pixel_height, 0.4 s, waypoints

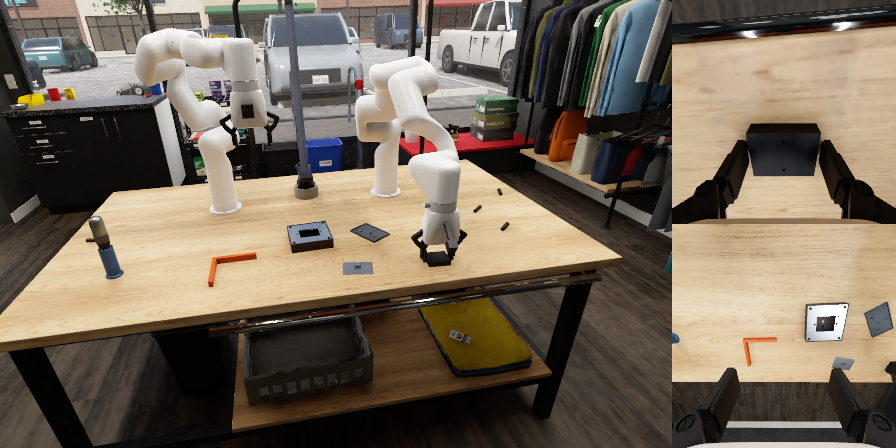R -261 297 1144, 0 100 -1, 99 0 17, 89. L 277 604 974, 0 100 1, -99 0 -10, 74. Camera 629, -2 45 89, 100 4 0

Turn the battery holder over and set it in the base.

L437254023500500500501
